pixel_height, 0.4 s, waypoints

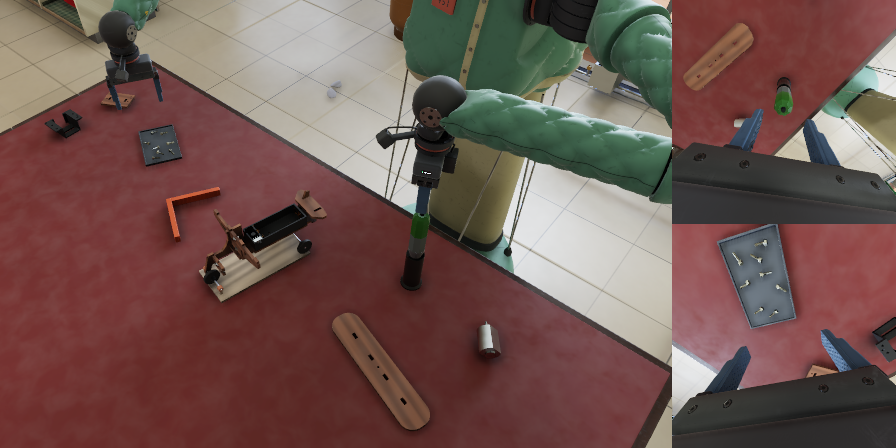R -528 956 1308, 0 100 0, -94 0 -33, 99. L 169 784 780, 0 100 -1, 27 1 96, 57. Camera 1057, 0 74 67, 100 0 0

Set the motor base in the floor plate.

R112080084500555501500 L424194273
